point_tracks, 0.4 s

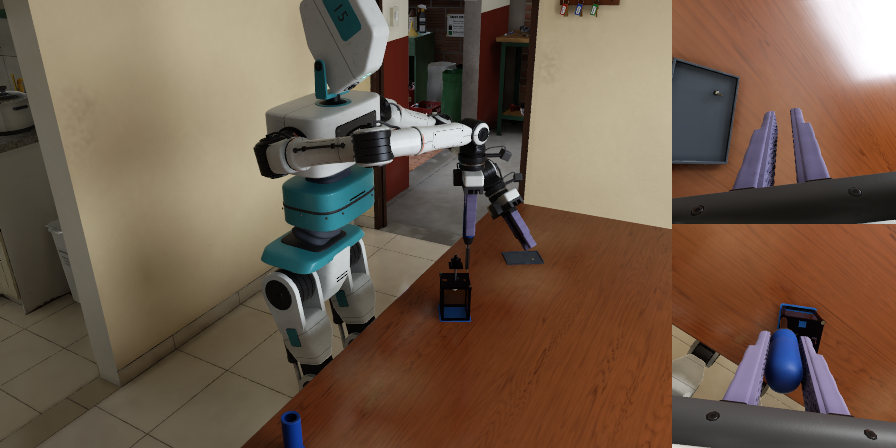R 349 10 1633, 5 91 41, -9 41 -91, 32. L 581 62 1879, 48 86 -16, 19 -28 -94, 16. Base. Camera 1700, -5 -91 -41
0: (470.0, 183.7, 1.584)
1: (467.3, 222.7, 1.657)
2: (469.3, 230.9, 1.610)
10: (507.0, 209.4, 1.898)
11: (530.8, 242.1, 1.862)
12: (525.0, 245.1, 1.896)
base: (0.000, 0.000, 0.000)

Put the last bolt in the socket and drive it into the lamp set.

0: (470.0, 183.5, 1.584)
1: (467.5, 223.2, 1.652)
2: (469.1, 229.8, 1.614)
10: (518.5, 207.3, 1.891)
11: (538.7, 242.0, 1.889)
12: (528.3, 244.3, 1.915)
